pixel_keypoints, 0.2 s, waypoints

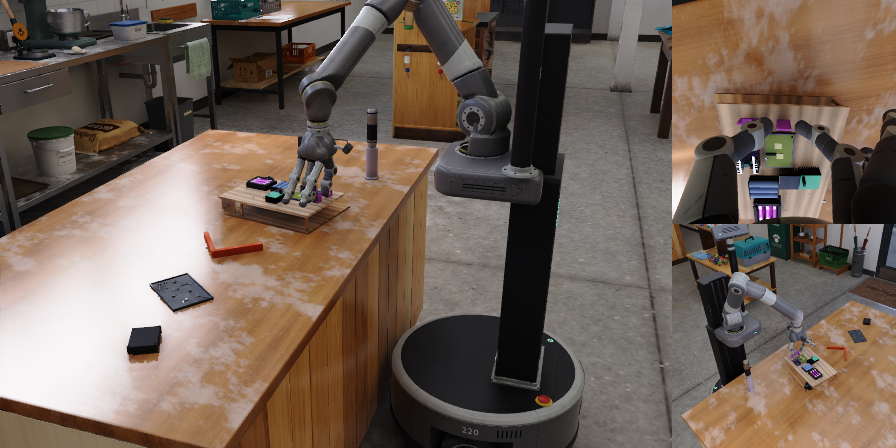R -46 -90 1901, 1 93 38, -53 32 -78, 29, tips 0 -27 176, 30 124 157, 0 25 178, -30 118 163. Base. Camera 751, -2 -92 -39

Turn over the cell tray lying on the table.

R481374494487432496477441493t500500500i500500500m500500500r500508493 B500500500
